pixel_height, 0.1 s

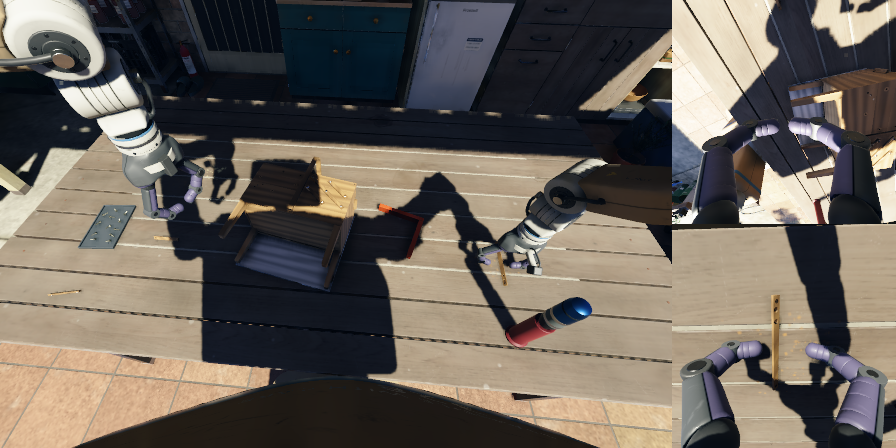R 420 657 327, 0 100 0, -99 0 15, 45, tips 0 -31 130, 0 31 131. L -281 414 328, -1 100 0, 46 0 89, 9, tips 0 13 130, 0 -12 130. Base. Head 0 55. Camera 665, 0 82 57, 100 0 0

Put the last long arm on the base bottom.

R496266000500500500501t500500500i500500500 L185205251500500500501t500500500i500500500 B500500500
